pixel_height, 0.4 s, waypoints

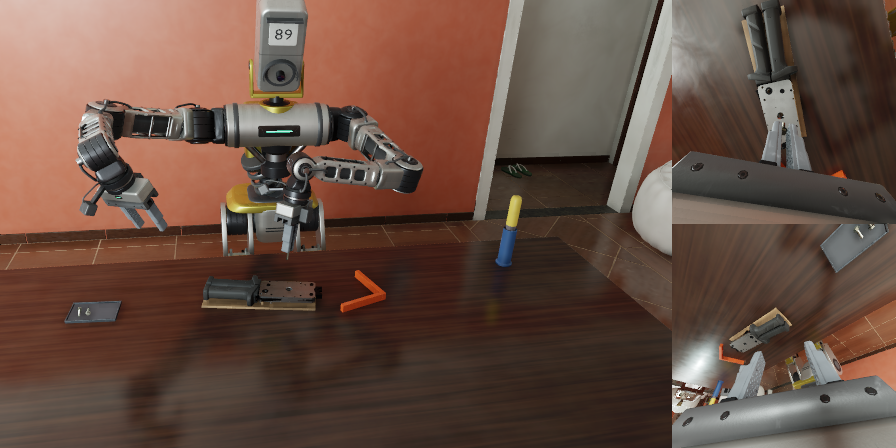R -384 565 1122, 30 89 34, -90 14 41, 56. L -88 681 1257, -13 98 -14, 40 18 90, 8. Base. Camera 823, 2 44 90, 100 -5 0

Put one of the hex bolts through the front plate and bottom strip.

R112240212480476505500 L300263088515508484492 B500500500
